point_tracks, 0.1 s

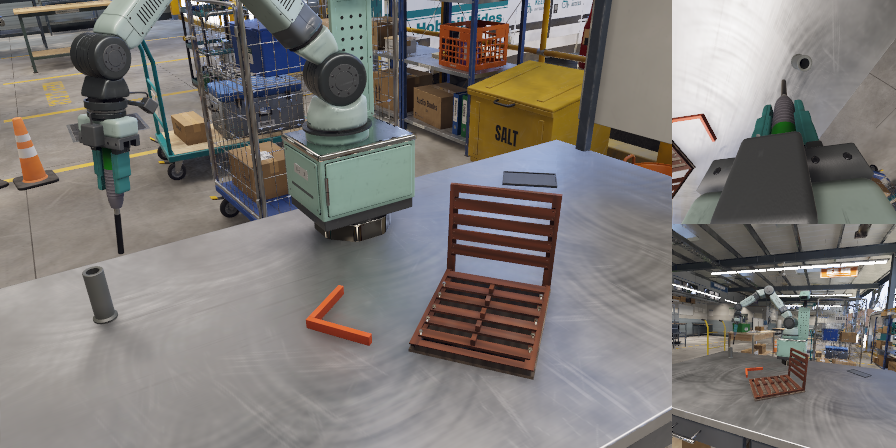R -402 -73 1039, -5 93 37, -90 -20 39, 30. Camera 656, -6 -89 -44
0: (106.3, 116.7, 0.996)
1: (123.3, 185.2, 1.030)
2: (102.6, 180.5, 1.049)

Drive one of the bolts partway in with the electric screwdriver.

0: (140.0, 114.5, 1.001)
1: (146.1, 182.1, 1.036)
2: (136.8, 180.3, 1.042)
